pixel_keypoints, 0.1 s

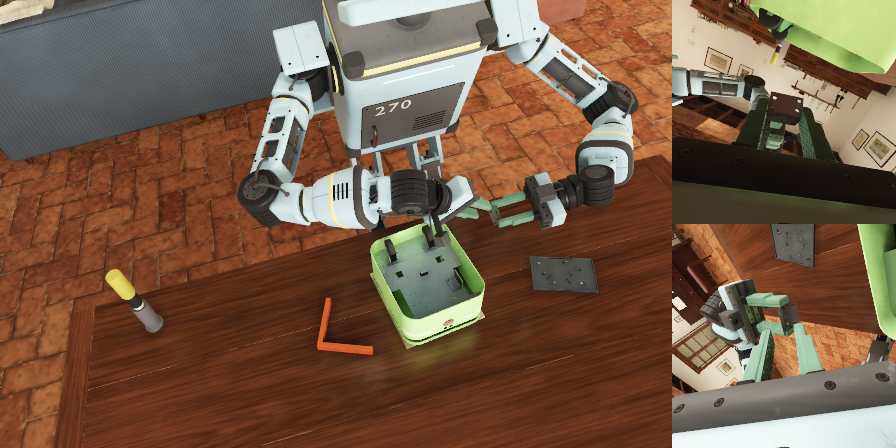R 302 -31 1060, 80 14 59, -57 49 66, 24. L 359 -24 1099, -95 28 12, 19 86 -47, 36. Base. Camera 1862, -13 -63 -77

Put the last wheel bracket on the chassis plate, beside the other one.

R603462500 L715460499662489506659477491 B500500500
